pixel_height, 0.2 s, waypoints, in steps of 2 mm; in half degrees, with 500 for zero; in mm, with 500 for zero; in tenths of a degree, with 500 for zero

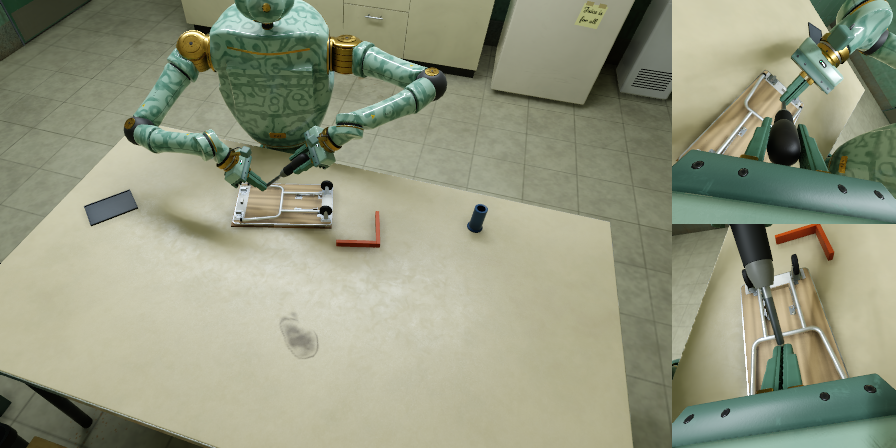R -223 1004 1014, 66 75 -2, -4 0 -100, 2. L -112 910 1009, -73 68 2, -31 -36 88, 34. Base. Camera 1854, 0 76 65, 100 -1 0

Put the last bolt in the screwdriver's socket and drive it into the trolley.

R262184426500500499501 L294164471500500501490
